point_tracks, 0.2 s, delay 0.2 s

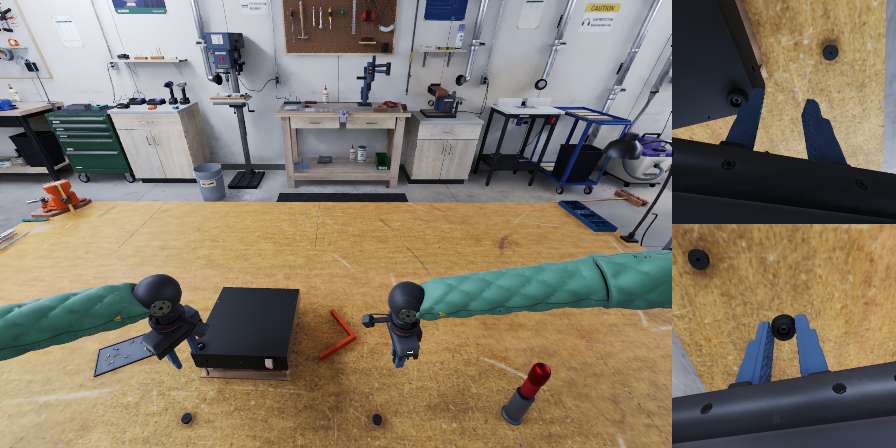R 160 348 755, 0 84 54, -11 -53 84, 22. L -367 322 709, 0 84 54, -51 47 -72, 37. Camera 1573, 0 -84 -54
0: (402.1, 326.4, 0.690)
1: (398.9, 364.0, 0.737)
2: (394.3, 349.3, 0.772)
10: (169.8, 322.6, 0.644)
11: (174.4, 364.2, 0.689)
12: (194.9, 345.6, 0.730)

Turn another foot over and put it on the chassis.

0: (369.0, 300.5, 0.726)
1: (366.7, 334.3, 0.782)
2: (365.5, 328.0, 0.799)
10: (162.6, 351.9, 0.625)
11: (167.7, 392.7, 0.669)
12: (189.1, 372.0, 0.711)
